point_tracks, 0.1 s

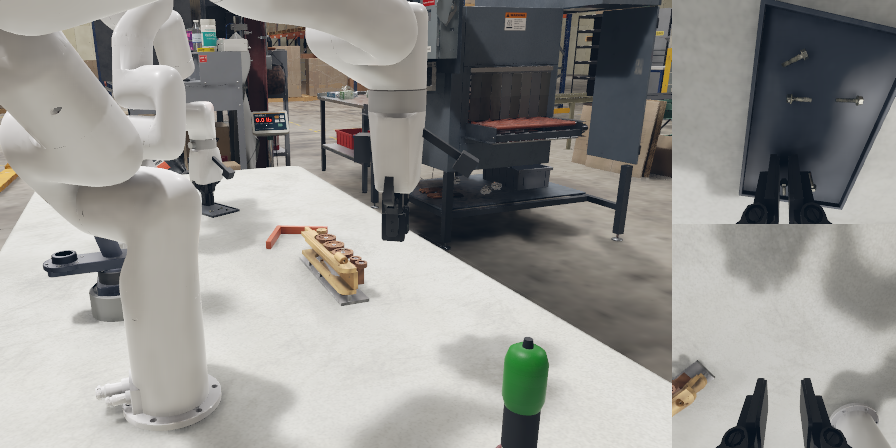R 83 -6 787, 2 96 29, -27 28 -92, 26. L -388 -81 1709, 1 96 29, -53 25 -81, 6. Camera 1201, -1 -96 -29
0: (395.7, 132.2, 0.753)
1: (397.5, 214.3, 0.809)
2: (391.7, 223.4, 0.766)
10: (203.5, 156.7, 1.674)
11: (203.5, 197.0, 1.698)
12: (209.8, 195.1, 1.720)

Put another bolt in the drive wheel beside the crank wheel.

0: (395.7, 132.2, 0.753)
1: (397.5, 214.2, 0.809)
2: (391.7, 223.4, 0.766)
10: (204.3, 150.1, 1.665)
11: (203.9, 190.8, 1.687)
12: (210.2, 189.3, 1.708)
